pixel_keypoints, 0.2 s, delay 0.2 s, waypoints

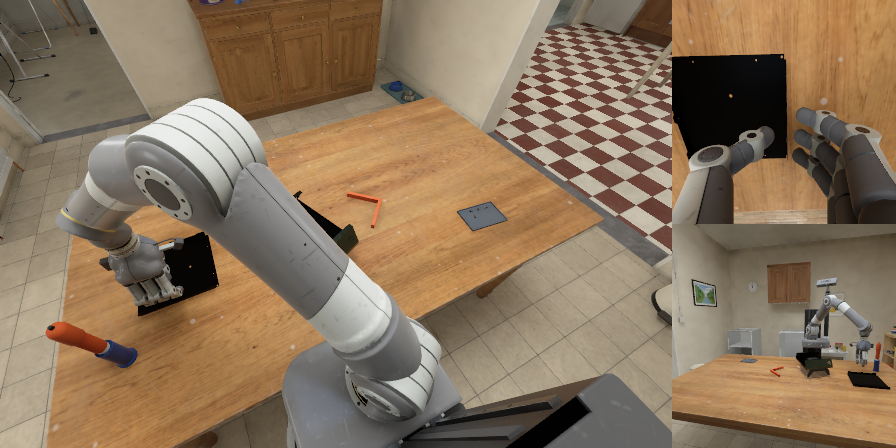R -451 158 733, -1 62 78, 35 73 -58, 25, tips 0 -25 175, 30 24 178, 0 23 178, -30 23 178. Base. Camera 775, 0 -62 -79

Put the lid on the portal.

R310563529333584528335609524t500499500i500500500m500500500r500500500 B500500500
